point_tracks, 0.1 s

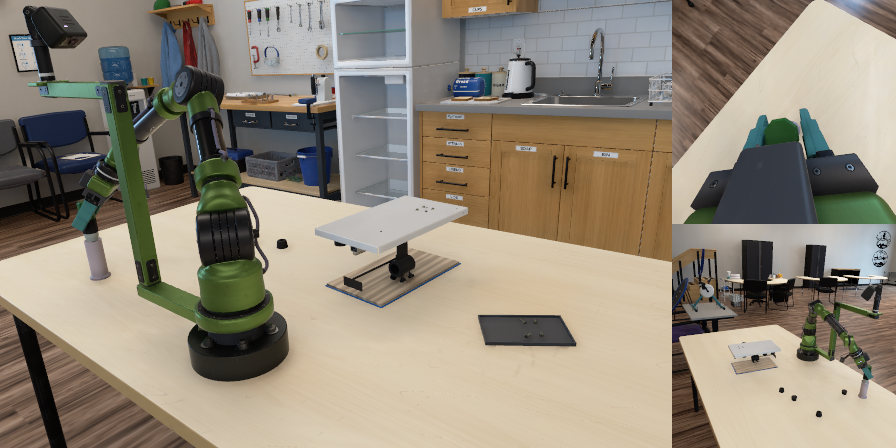R -594 -8 1232, -55 81 19, -13 -31 94, 44. Camera 1258, -6 -95 -32
0: (106.6, 177.2, 1.210)
1: (78.1, 223.7, 1.202)
2: (86.9, 215.6, 1.263)

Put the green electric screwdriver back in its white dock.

0: (106.6, 177.5, 1.210)
1: (77.3, 224.8, 1.197)
2: (87.7, 215.1, 1.268)
